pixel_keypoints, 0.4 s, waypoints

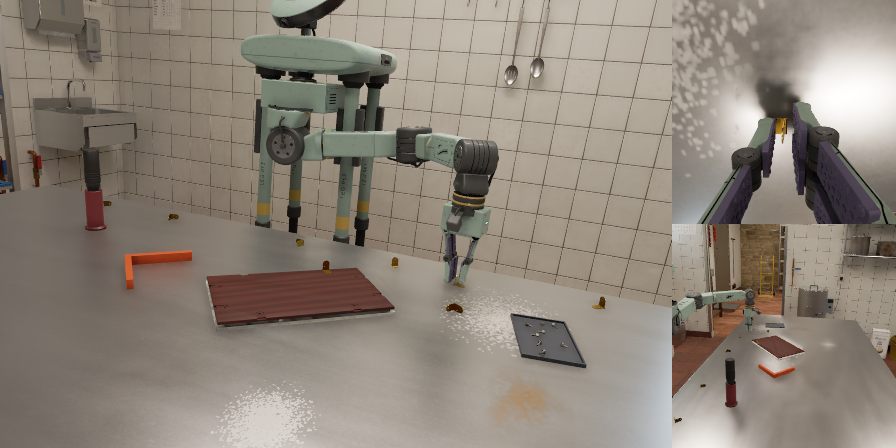R 253 104 1037, -8 95 29, -84 -22 50, 13. Base. Camera 403, 8 -95 -29

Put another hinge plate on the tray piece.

R627491500624575503614570497 B500500500
